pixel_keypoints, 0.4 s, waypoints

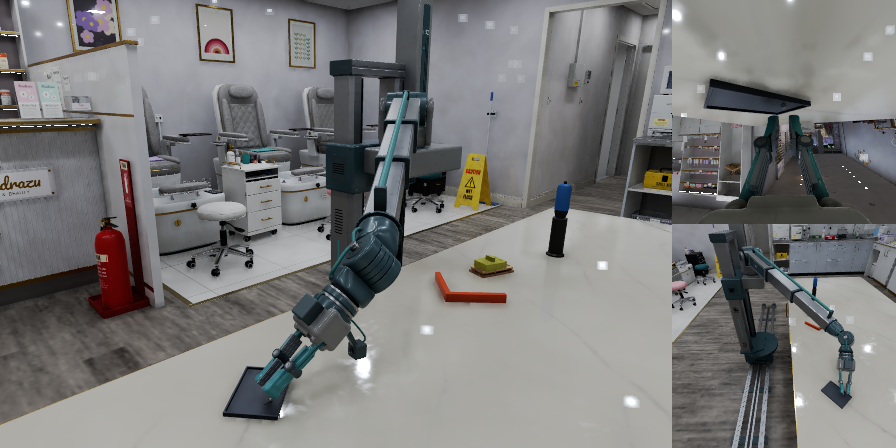R -93 226 639, -65 72 -25, 55 22 -81, 13. Base. Camera 425, 0 -96 -27

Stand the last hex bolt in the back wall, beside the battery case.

R489653508431740509441757509 B500500500
